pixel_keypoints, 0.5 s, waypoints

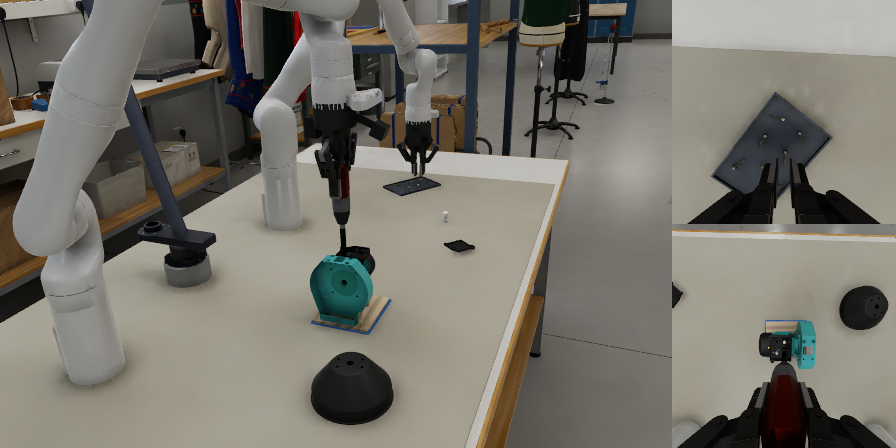R 6 -75 1041, 6 92 39, -40 38 -83, 30. L 248 -170 1741, 6 92 39, 92 10 -37, 12. Camera 605, -6 -92 -39

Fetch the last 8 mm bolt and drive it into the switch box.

R498341501505438490501443514 L578349494585408496571409492
